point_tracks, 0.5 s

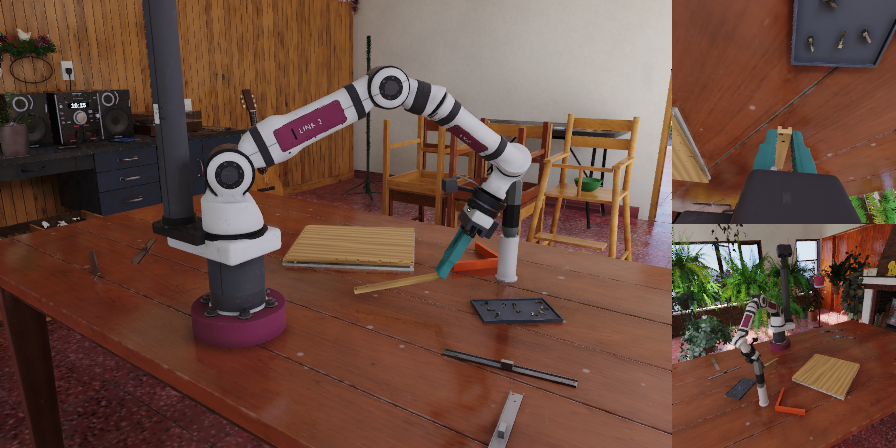R 211 89 1072, -48 84 26, -3 28 -96, 16. Camera 457, -1 -96 -28
0: (474.8, 217.1, 1.041)
1: (440.4, 265.0, 1.089)
2: (443.2, 271.5, 1.055)

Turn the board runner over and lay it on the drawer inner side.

0: (449.4, 177.8, 1.020)
1: (436.9, 235.0, 1.071)
2: (436.9, 240.1, 1.040)
